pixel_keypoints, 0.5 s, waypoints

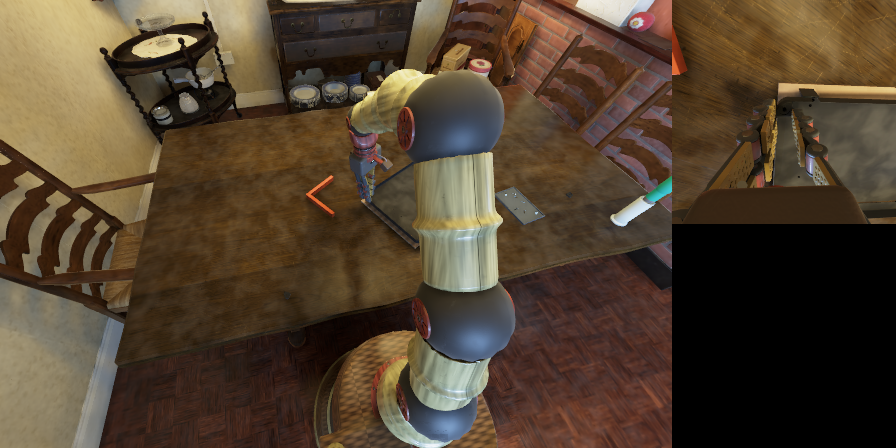R 108 -106 913, 14 58 80, 69 -64 34, 18. Base. Camera 1514, 0 -57 -82

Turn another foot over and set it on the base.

R529413501526459499535446504 B500500500
